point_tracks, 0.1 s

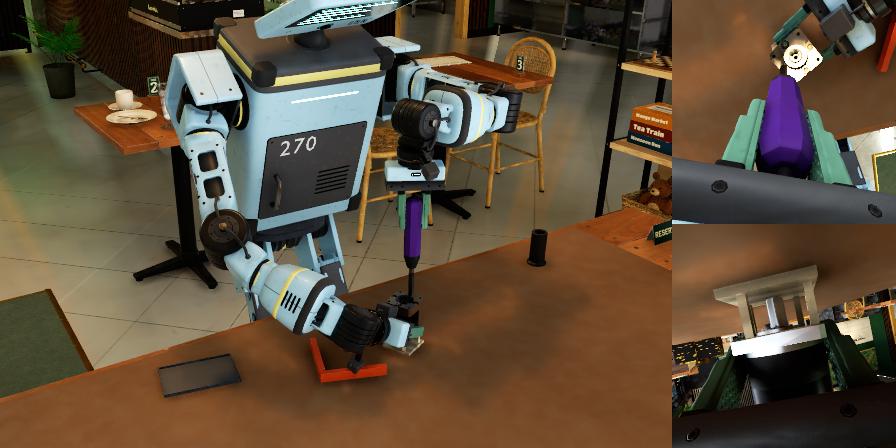R 140 211 1559, 52 9 85, -82 -22 52, 60. L 152 -5 1487, 1 92 39, -100 2 -1, 32. Camera 870, -1 -91 -40
0: (375.6, 326.4, 1.457)
1: (419.7, 330.9, 1.539)
2: (386.2, 319.5, 1.580)
10: (413.8, 162.7, 1.440)
11: (398.8, 220.9, 1.486)
12: (425.2, 220.4, 1.487)

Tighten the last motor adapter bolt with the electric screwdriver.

0: (375.7, 326.8, 1.457)
1: (418.6, 331.0, 1.540)
2: (387.6, 320.4, 1.579)
10: (413.3, 160.0, 1.437)
11: (399.6, 218.3, 1.483)
12: (423.0, 217.9, 1.484)
